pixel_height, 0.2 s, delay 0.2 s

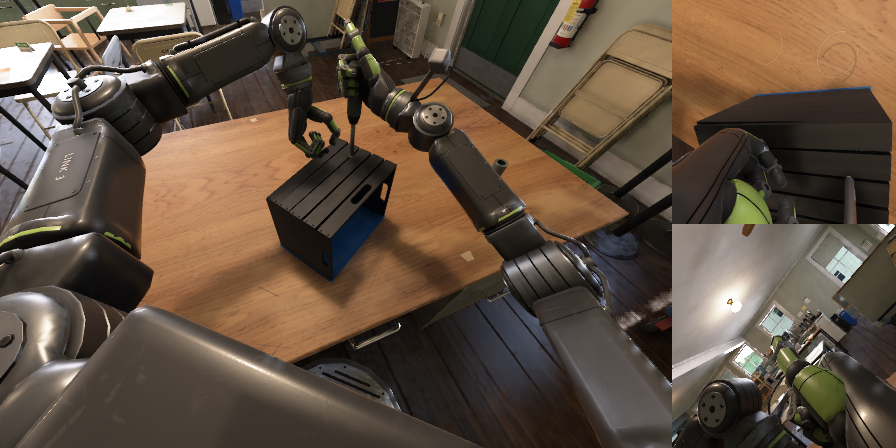R -23 202 502, -99 -10 3, 5 -17 98, 0, tips 64 95 80, 22 35 64, 5 32 57, -11 29 54, -28 42 70. L -6 352 462, 77 60 -23, 64 -75 18, 2, tips 18 -35 107, 18 -60 108, 6 -44 74, -10 -40 66, -21 -39 60. Base. Camera 602, 0 81 59, 100 0 0

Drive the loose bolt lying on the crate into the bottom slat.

R323069398500500500500t500500500i500501498m500503499r500503497l500500499 L332149250500500500499t500500500i500500500m500500500r500500500l500500500 B500500500
